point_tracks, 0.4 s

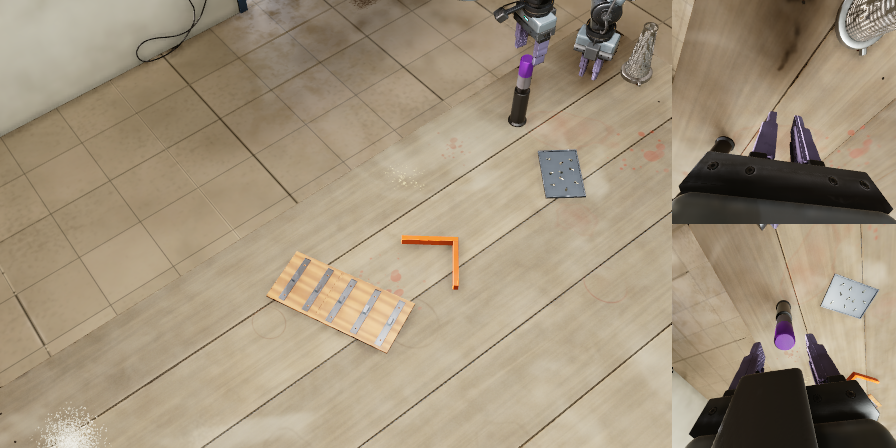R 459 -412 1876, 7 58 81, 45 71 -54, 60. L 645 -388 2015, 7 58 81, 87 37 -33, 22. Base. Camera 1563, -7 -58 -81
0: (535.4, 9.0, 1.779)
1: (518.9, 39.5, 1.898)
2: (538.4, 59.5, 1.855)
10: (597.9, 34.1, 1.917)
11: (596.5, 73.0, 2.008)
12: (580.5, 68.0, 2.022)
base: (0.000, 0.000, 0.000)

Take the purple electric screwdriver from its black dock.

0: (532.4, 26.2, 1.819)
1: (516.4, 55.1, 1.938)
2: (535.4, 75.0, 1.895)
10: (598.0, 34.1, 1.917)
11: (596.5, 73.0, 2.008)
12: (580.4, 68.0, 2.022)
